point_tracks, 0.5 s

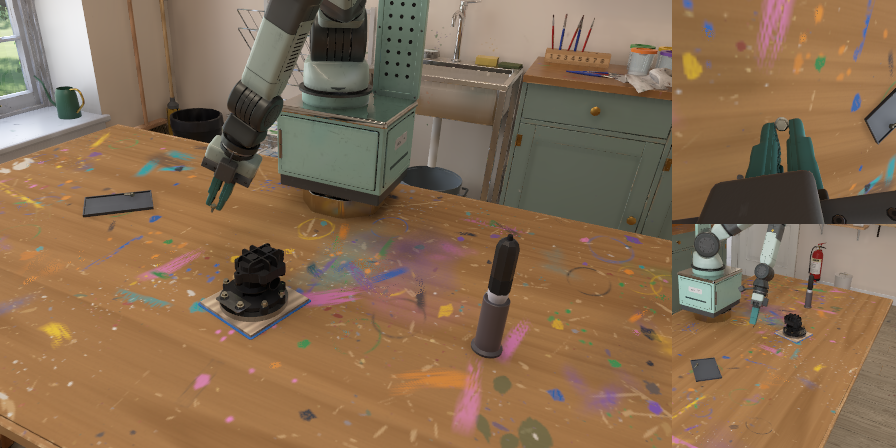R -233 -47 1028, -43 71 56, -89 -43 -13, 11. Camera 545, 3 -88 -47
0: (235.4, 150.4, 0.961)
1: (223.1, 202.2, 1.030)
2: (208.6, 195.4, 1.026)

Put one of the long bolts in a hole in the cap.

0: (263.5, 146.2, 0.908)
1: (252.8, 207.8, 0.961)
2: (243.6, 203.1, 0.965)
